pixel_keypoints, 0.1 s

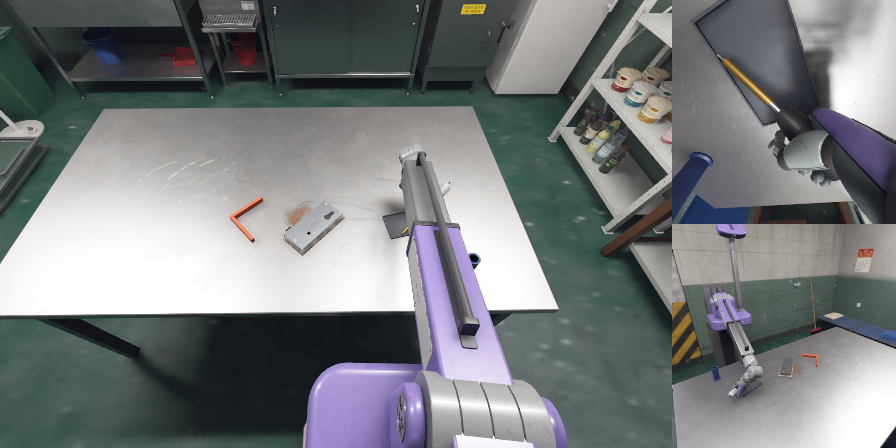R 356 -22 1053, 65 73 -22, -3 31 95, 0, tips 36 65 102, 19 31 74, 5 29 74, -8 26 69, -20 27 69. Base. Head 1 55. Camera 894, 0 -57 -82

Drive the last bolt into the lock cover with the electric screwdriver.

R578452499604488499602491499t498506497i500499491m500500500r500502483l503500483 E500500
